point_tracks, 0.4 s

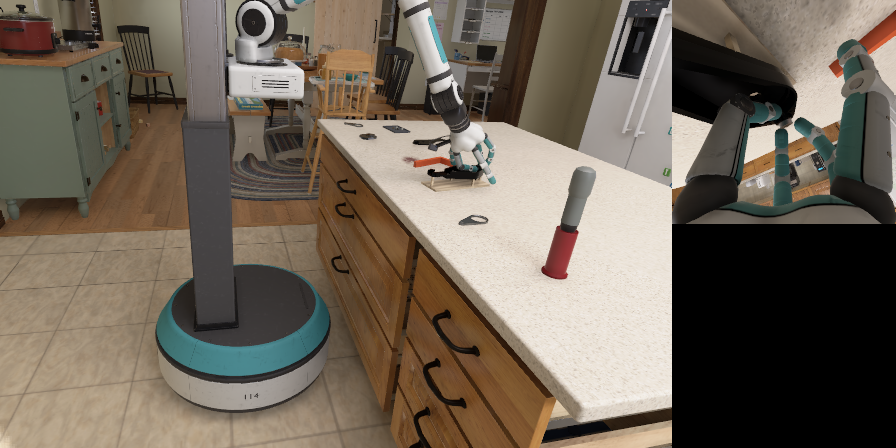R 429 -179 1340, 53 64 56, 75 -66 4, 23, tips 0 -19 144, 89 -29 145, 15 15 144, -14 14 144, -89 -29 145. Base. Camera 1184, 6 -91 -41
0: (463.5, 133.2, 1.272)
1: (472.7, 168.1, 1.339)
2: (483.4, 158.6, 1.340)
3: (0.000, -0.019, 0.144)
4: (0.089, -0.029, 0.145)
5: (0.015, 0.015, 0.144)
6: (-0.014, 0.014, 0.144)
7: (-0.089, -0.029, 0.145)
base: (0.000, 0.000, 0.000)

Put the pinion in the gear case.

0: (465.9, 127.3, 1.263)
1: (472.7, 163.5, 1.333)
2: (486.4, 151.8, 1.335)
3: (0.000, -0.028, 0.146)
4: (0.101, -0.033, 0.138)
5: (0.016, 0.021, 0.145)
6: (-0.017, 0.020, 0.145)
7: (-0.101, -0.033, 0.138)
